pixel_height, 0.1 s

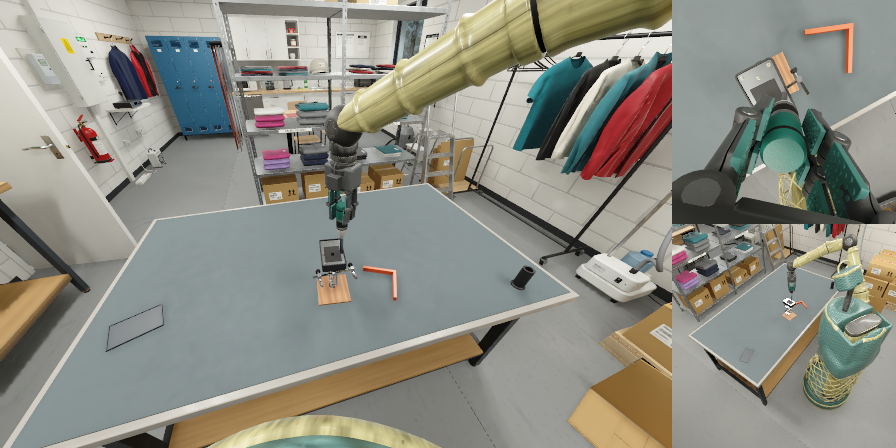R 17 350 527, 0 100 1, 82 1 -57, 32. Base. Head 11 36. Camera 709, 0 59 81, 100 0 0

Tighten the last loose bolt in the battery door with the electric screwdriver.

R341212359500500500478 B500500500
